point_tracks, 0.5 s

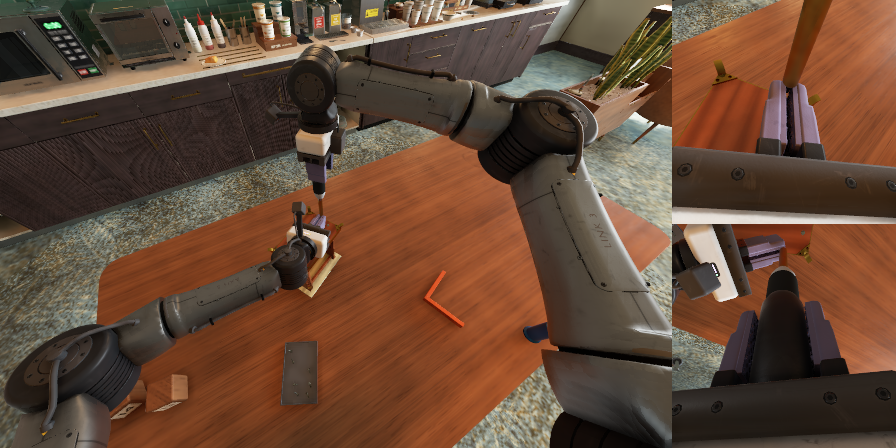R -33 -117 483, -1 59 81, 28 -77 57, 34. L -44 -3 619, 31 -55 77, 94 27 -19, 3. Base. Head -27 54. Camera 761, 0 -59 -81
0: (316.6, 113.1, 0.386)
1: (315.4, 176.7, 0.468)
2: (323.5, 160.4, 0.499)
10: (299.9, 250.0, 0.526)
11: (322.8, 222.9, 0.617)
12: (315.0, 220.6, 0.621)
base: (0.000, 0.000, 0.000)
head: (-0.471, 0.942)

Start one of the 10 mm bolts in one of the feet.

0: (316.5, 117.0, 0.391)
1: (317.9, 173.8, 0.483)
2: (320.9, 167.8, 0.494)
10: (301.3, 256.8, 0.550)
11: (323.9, 222.3, 0.620)
12: (315.3, 219.9, 0.624)
head: (-0.473, 0.941)
